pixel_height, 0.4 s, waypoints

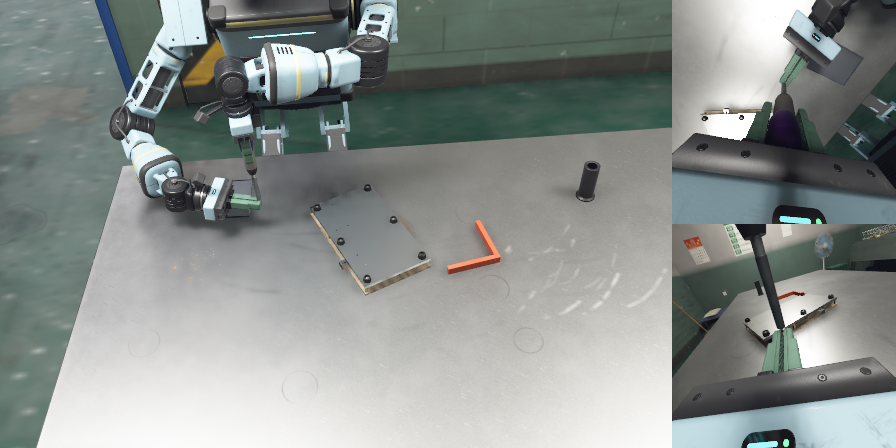R -291 1187 1266, 98 8 -16, -16 0 -99, 3. L -285 1021 1265, 1 100 0, -19 0 98, 34. Base. Camera 1287, -5 71 70, 100 8 0

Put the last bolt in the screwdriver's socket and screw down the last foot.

R255202102500500500502 L248155255500500500466
